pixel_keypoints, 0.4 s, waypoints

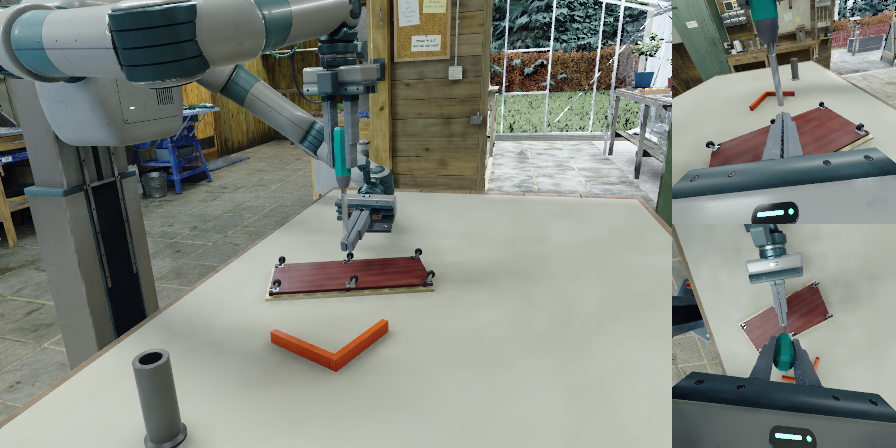R 12 -117 877, 5 95 30, 81 14 -57, 28. L 24 39 940, -31 52 -79, -94 -5 33, 2. Base. Camera 1156, -5 -95 -30

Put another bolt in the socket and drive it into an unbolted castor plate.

R503304500501404491510405509 L527483498507528497514529499 B500500500
